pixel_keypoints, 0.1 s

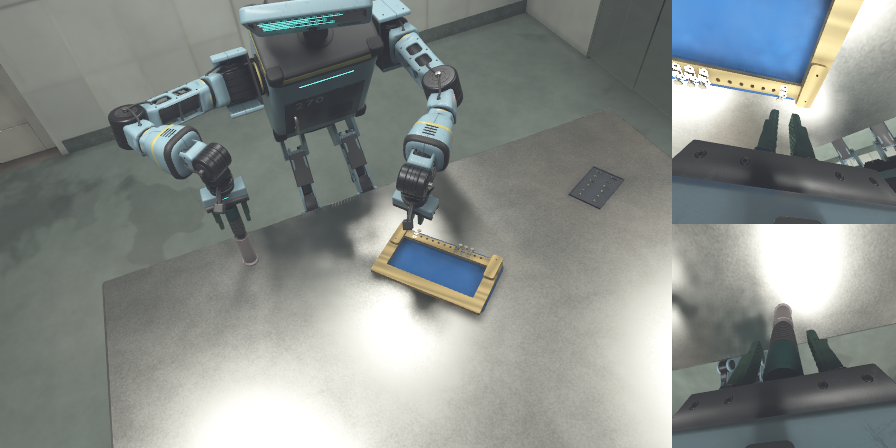R -271 -11 1415, 11 66 75, -94 32 -14, 62. L 221 -16 1455, 16 42 89, -87 -37 33, 16. Base. Camera 1197, -12 -65 -75

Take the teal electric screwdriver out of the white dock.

R386445500413485500384500500 L578459500 B500500500
